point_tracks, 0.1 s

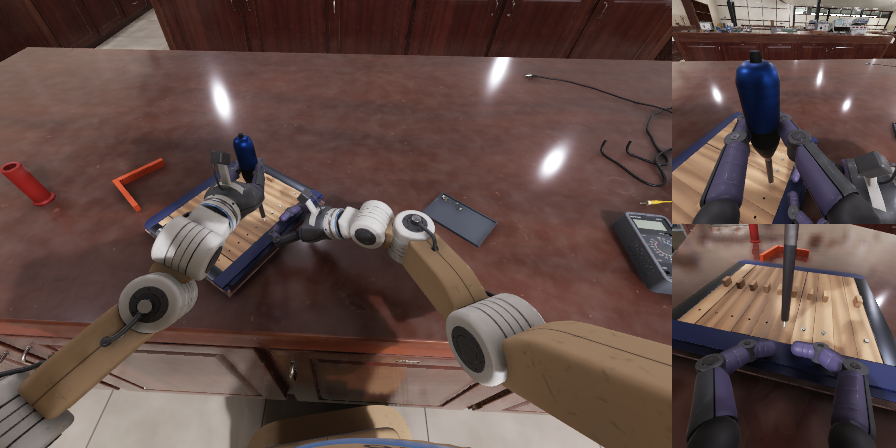R -132 -2 668, -84 -1 55, 39 -70 59, 14, tips 0 -15 130, 0 15 131. L -141 -112 569, 21 -61 76, 98 11 -18, 12, tips 0 -10 150, 0 -39 157. Base. Head -8 50. Camera 545, 0 -64 -77
0: (319.3, 222.6, 0.603)
1: (271.9, 227.4, 0.658)
2: (279.6, 216.7, 0.678)
3: (0.000, -0.015, 0.130)
4: (0.000, 0.015, 0.131)
10: (231.1, 198.9, 0.478)
11: (269.0, 165.0, 0.566)
12: (253.1, 163.6, 0.572)
13: (0.000, -0.010, 0.150)
14: (0.000, -0.039, 0.157)
base: (0.000, 0.000, 0.000)
head: (-0.138, 0.874)

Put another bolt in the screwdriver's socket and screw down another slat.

0: (319.3, 222.7, 0.603)
1: (271.8, 227.6, 0.658)
2: (279.7, 216.8, 0.678)
4: (0.000, 0.016, 0.131)
10: (231.5, 199.8, 0.479)
11: (266.2, 165.7, 0.569)
12: (256.4, 164.8, 0.572)
13: (0.004, -0.058, 0.108)
14: (-0.005, 0.025, 0.140)
head: (-0.137, 0.874)
